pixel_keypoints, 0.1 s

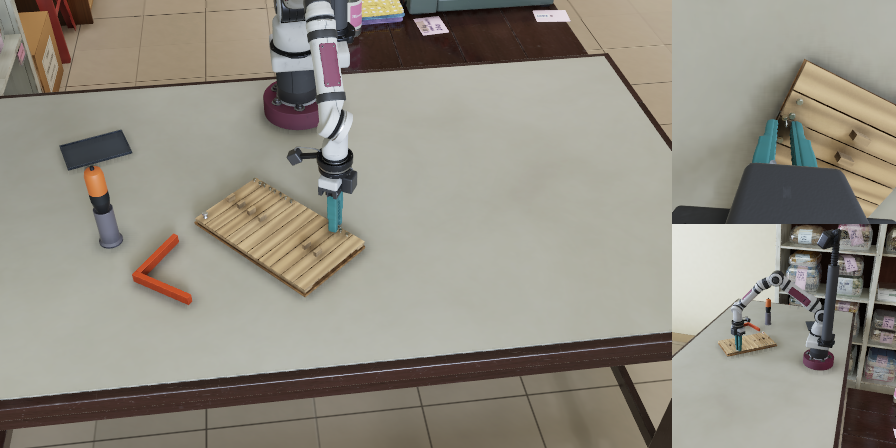R -1 -3 1628, 0 74 67, -37 63 -69, 13. Camera 1130, -1 -74 -67

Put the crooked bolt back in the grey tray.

R498430502
